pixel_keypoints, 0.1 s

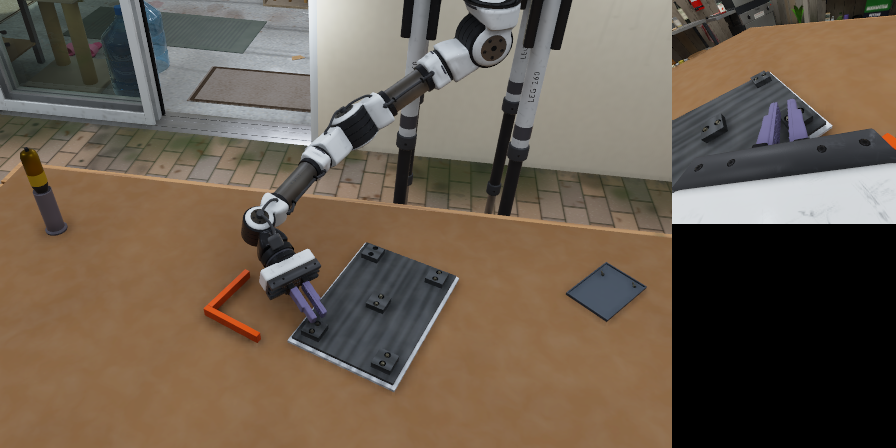R -38 168 1137, 54 73 -41, -82 37 -43, 12. Base. Camera 1671, 1 -77 -64

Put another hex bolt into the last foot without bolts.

R459545490498614494484625495 B500500500
